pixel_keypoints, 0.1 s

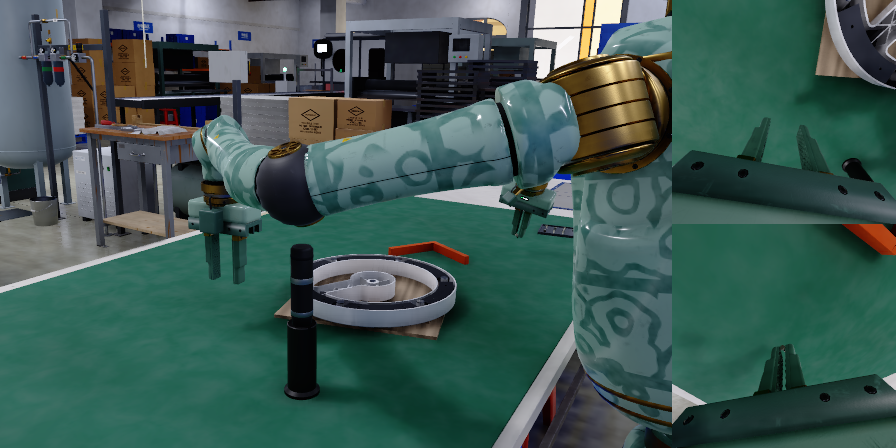R 431 15 1390, -1 79 62, -84 -35 43, 6. L -178 81 960, -1 97 24, 90 11 -43, 38. Base. Camera 417, 1 -97 -25

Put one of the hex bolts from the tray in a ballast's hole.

R681444479672514476664509474 L388465500
